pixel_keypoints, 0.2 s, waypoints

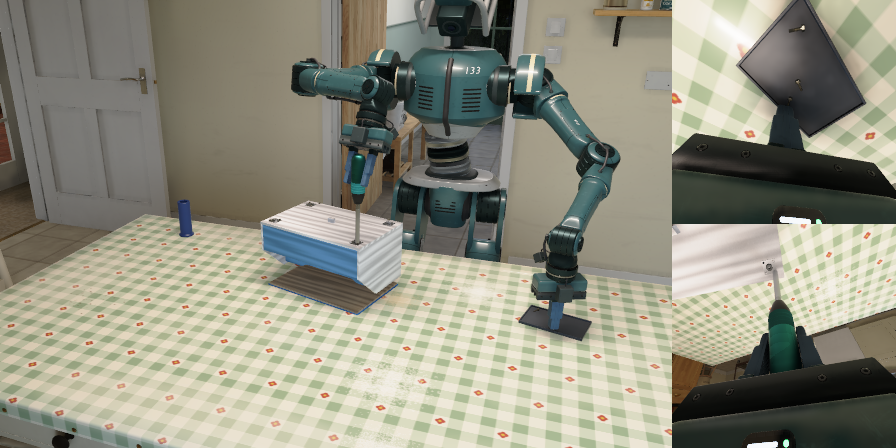R 46 -100 1381, -24 97 -2, 85 19 -49, 34. L 509 232 1421, 1 93 36, 100 -1 2, 0. Base. Camera 757, 0 -93 -36

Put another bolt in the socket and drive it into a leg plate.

R532359501515434495523436507 L720574504720643504709643504 B500500500
